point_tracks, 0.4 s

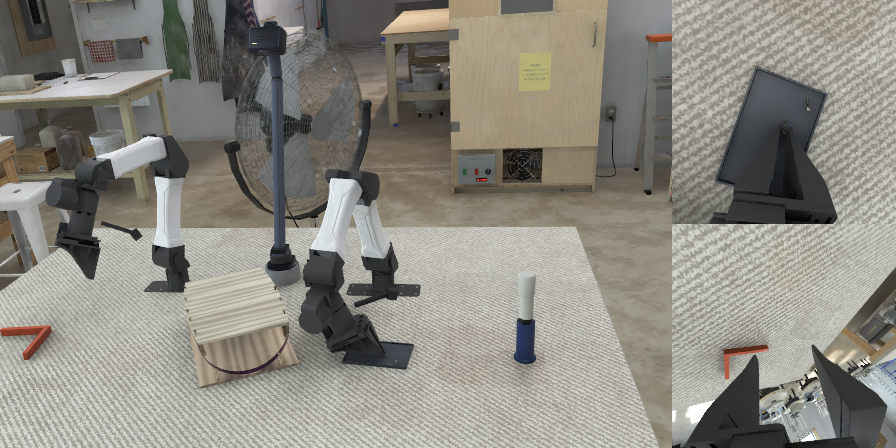R -599 123 1614, -15 98 -11, 41 -4 -91, 69. L 101 290 1503, 48 83 28, -13 38 -91, 11. Camera 852, -8 -92 -37
0: (99.5, 225.1, 1.628)
1: (88.7, 272.8, 1.655)
2: (91.1, 273.8, 1.574)
10: (354.8, 308.4, 1.469)
11: (379.0, 354.3, 1.489)
12: (379.9, 346.6, 1.517)

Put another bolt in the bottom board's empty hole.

0: (99.5, 225.1, 1.628)
1: (88.7, 272.8, 1.655)
2: (91.1, 273.8, 1.573)
10: (354.8, 308.4, 1.469)
11: (379.1, 352.9, 1.494)
12: (379.7, 348.0, 1.512)
